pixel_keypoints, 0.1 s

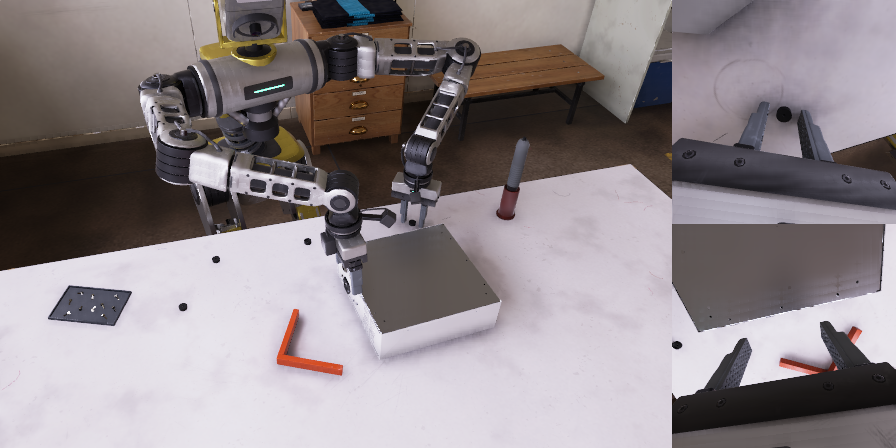R 26 98 1149, 8 75 66, 32 61 -73, 84. L 195 -11 1452, 0 76 65, -92 -25 29, 36. Base. Camera 1710, 0 -76 -65

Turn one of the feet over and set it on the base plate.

L579435500570490497581494503
